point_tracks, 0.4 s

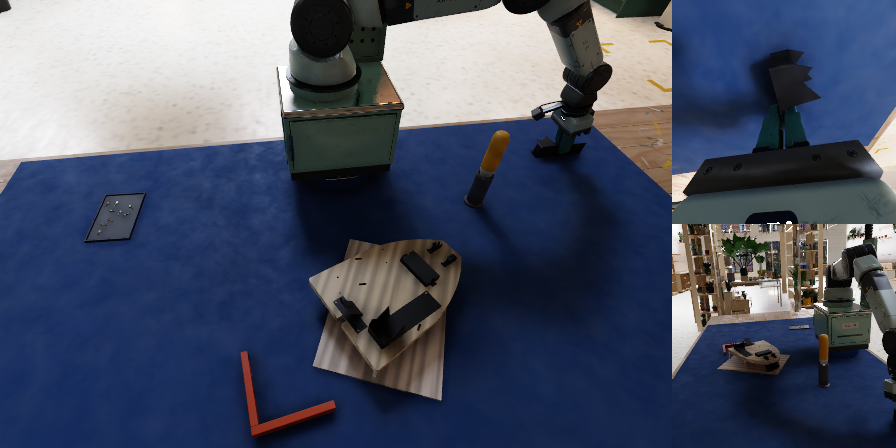R 633 -216 998, 24 59 77, -15 -76 63, 10. Camera 633, 2 -66 -75
0: (573.2, 109.9, 0.905)
1: (564.2, 149.2, 0.988)
2: (558.3, 142.5, 1.007)

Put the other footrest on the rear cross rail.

0: (572.8, 110.6, 0.907)
1: (563.0, 148.6, 0.993)
2: (559.1, 144.1, 1.005)
